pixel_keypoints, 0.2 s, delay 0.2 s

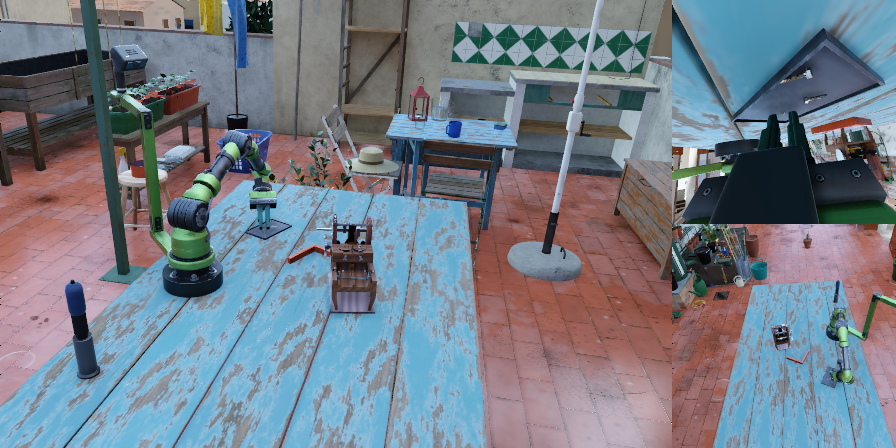R -253 4 1923, 10 93 -36, 98 -4 18, 14. Camera 811, 4 -92 -40

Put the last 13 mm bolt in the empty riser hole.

R426456501425503501431502500
